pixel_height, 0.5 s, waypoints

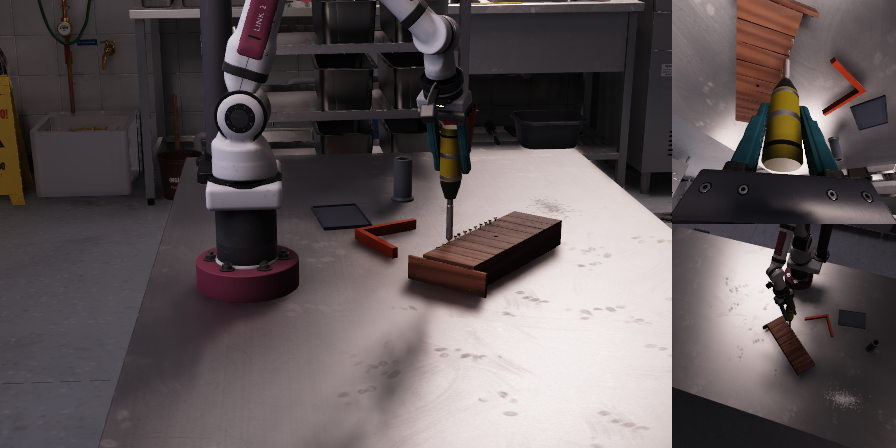R 192 436 1701, 16 93 33, -89 -1 45, 37. Camera 621, 0 30 95, 100 1 0

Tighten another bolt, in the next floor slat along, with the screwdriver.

R451164185500500500490
